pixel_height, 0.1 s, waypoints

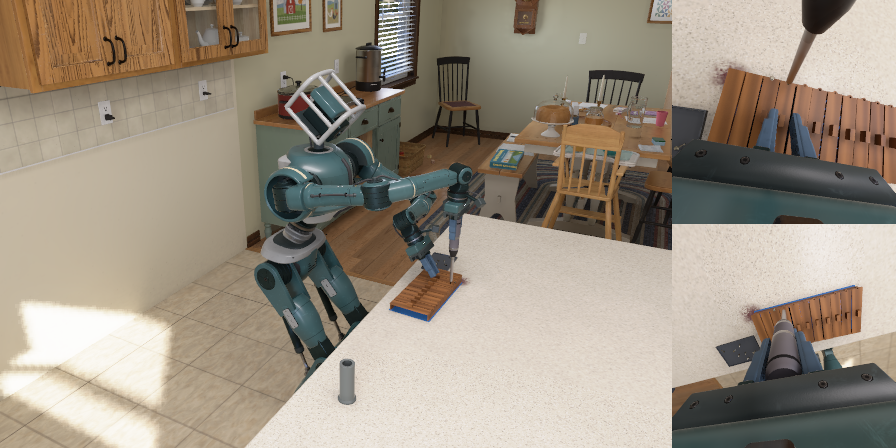R 390 761 1717, 0 100 0, -54 0 -84, 33. L 335 919 1750, 50 81 -31, -53 0 -85, 18. Base. Camera 985, 0 39 92, 100 0 0

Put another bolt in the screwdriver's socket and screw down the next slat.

R454232226500500500468 L433273060500500500500 B500500500
